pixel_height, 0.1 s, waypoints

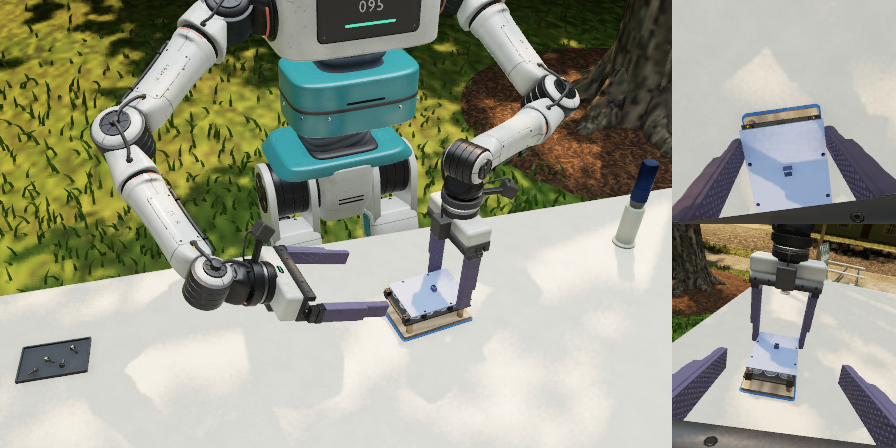R 37 688 763, 84 35 40, 43 0 -90, 128. L 205 776 854, -1 100 -1, 38 0 -92, 90. Base. Camera 831, 0 60 80, 100 0 0

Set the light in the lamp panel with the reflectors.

R358281143500500501500 L447284053499501500490 B500500500
